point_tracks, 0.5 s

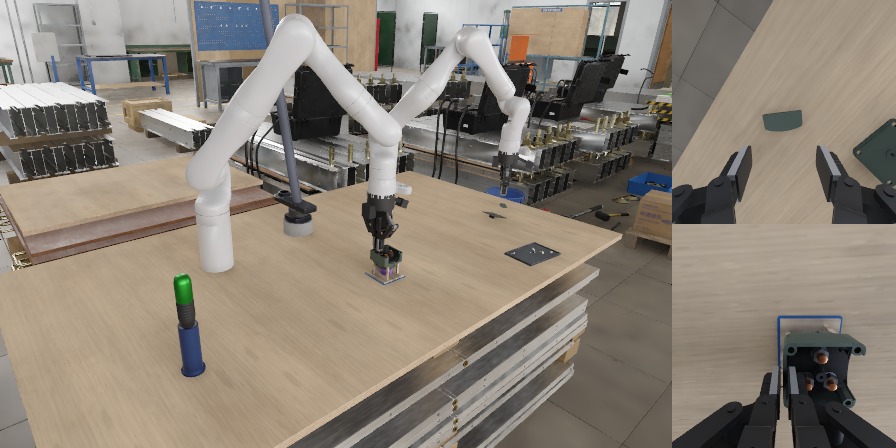R 119 48 1325, -2 92 38, 60 32 -74, 6. L 650 -141 1842, -1 93 38, -24 37 -90, 57. Camera 645, 1 -92 -38
0: (380.0, 199.8, 1.279)
1: (374.5, 238.7, 1.335)
2: (380.7, 241.9, 1.315)
10: (506.8, 156.4, 1.797)
11: (503.0, 189.6, 1.808)
12: (501.5, 183.7, 1.877)

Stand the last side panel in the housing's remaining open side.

0: (380.0, 199.8, 1.279)
1: (374.2, 238.6, 1.335)
2: (380.9, 242.0, 1.315)
10: (507.6, 160.4, 1.802)
11: (505.1, 193.6, 1.812)
12: (501.0, 187.4, 1.883)
